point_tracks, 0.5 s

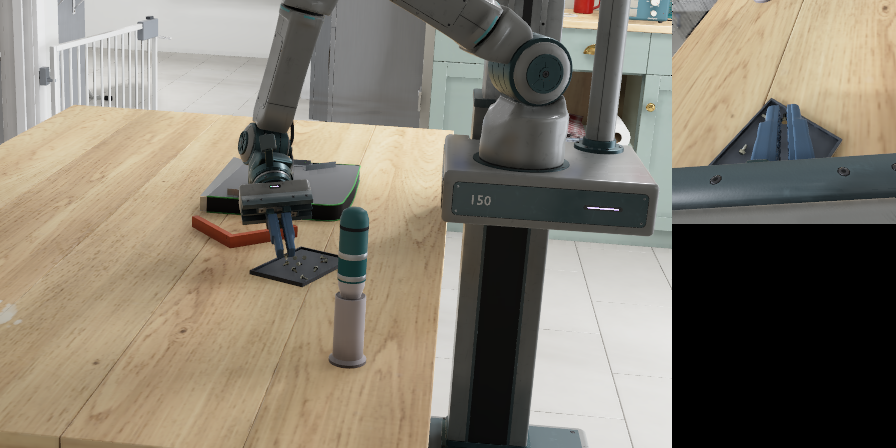R -78 36 1706, 18 74 -65, -98 9 -17, 6. Base. Camera 581, 4 -96 -29
0: (272.5, 190.1, 1.784)
1: (292.4, 245.8, 1.708)
2: (275.5, 247.5, 1.704)
base: (0.000, 0.000, 0.000)

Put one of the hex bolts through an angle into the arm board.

0: (283.1, 172.2, 1.796)
1: (291.0, 230.7, 1.721)
2: (278.4, 233.2, 1.725)
